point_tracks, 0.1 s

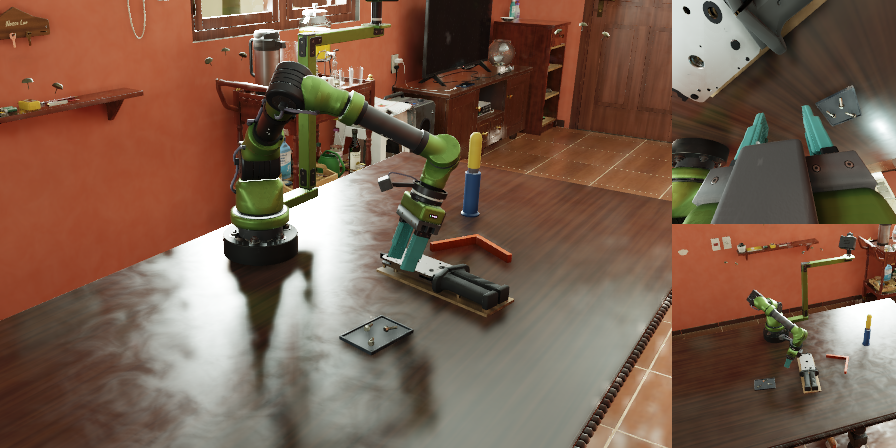R 130 67 1417, -33 91 25, 32 35 -88, 51. Camera 658, 1 -93 -36
0: (423.8, 200.8, 1.388)
1: (394.6, 250.3, 1.448)
2: (409.1, 264.6, 1.386)

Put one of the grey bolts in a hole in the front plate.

0: (425.2, 203.8, 1.375)
1: (396.4, 252.0, 1.441)
2: (404.7, 266.2, 1.380)
